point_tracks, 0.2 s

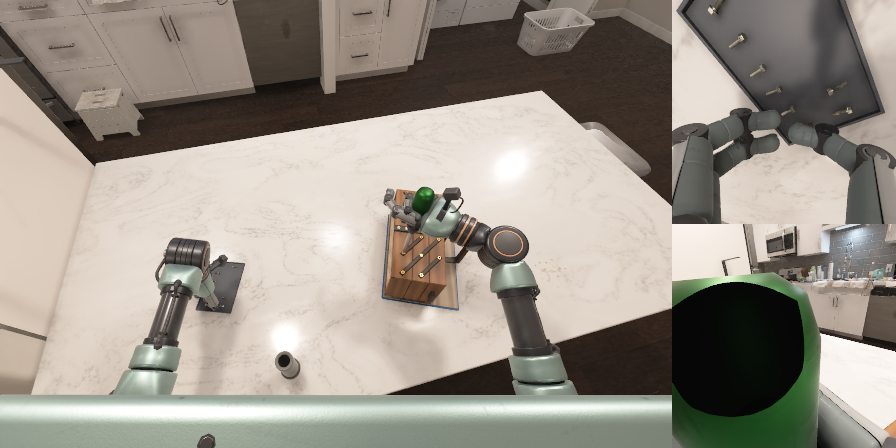R 109 -63 613, -82 -46 34, 57 -67 48, 0, tips 0 6 137, 12 -31 60, -12 -31 61. L -355 196 791, -22 56 80, 73 64 -24, 6, tips 0 12 130, 12 -11 131, -12 -11 131. Base. Head 0 56. Camera 785, 0 -56 -83
0: (441.2, 219.1, 0.573)
1: (384.7, 196.1, 0.609)
2: (389.3, 190.2, 0.618)
3: (0.000, 0.006, 0.137)
4: (0.012, -0.031, 0.060)
5: (-0.012, -0.031, 0.061)
10: (196.5, 277.4, 0.695)
11: (206.5, 299.1, 0.788)
12: (200.4, 292.3, 0.794)
13: (0.000, 0.012, 0.130)
14: (0.012, -0.011, 0.131)
15: (-0.012, -0.011, 0.131)
base: (0.000, 0.000, 0.000)
head: (0.001, 0.977)

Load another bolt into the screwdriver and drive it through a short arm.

0: (441.6, 219.5, 0.573)
1: (385.1, 196.6, 0.609)
2: (389.7, 190.7, 0.619)
3: (0.000, 0.018, 0.130)
4: (0.011, 0.011, 0.021)
5: (-0.011, 0.011, 0.020)
10: (196.4, 277.4, 0.695)
11: (206.5, 299.1, 0.788)
12: (200.4, 292.3, 0.794)
13: (0.000, 0.013, 0.130)
14: (0.012, -0.012, 0.131)
15: (-0.012, -0.012, 0.131)
head: (0.001, 0.979)
